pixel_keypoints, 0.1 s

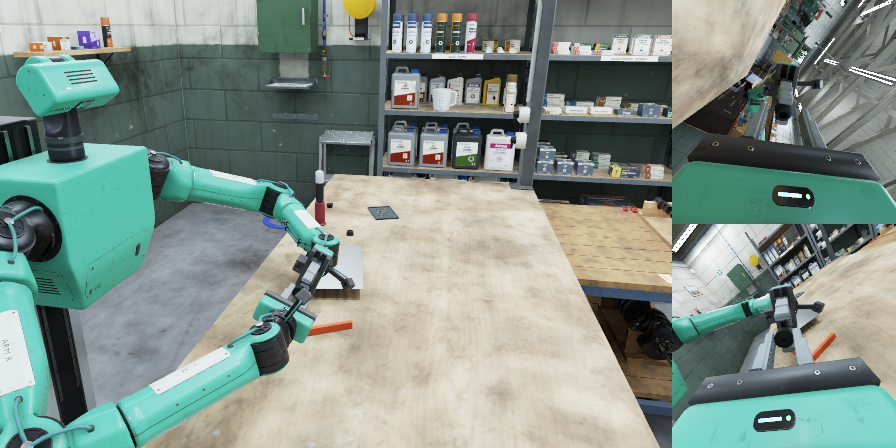R -80 148 1126, 21 -34 92, 89 46 -3, 27. L -72 140 1149, -21 34 -92, 41 -82 -40, 46. Base. Camera 720, 0 -94 -35

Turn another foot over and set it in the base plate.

R445646501454597500469608501 L478563495471579495459614495 B500500500
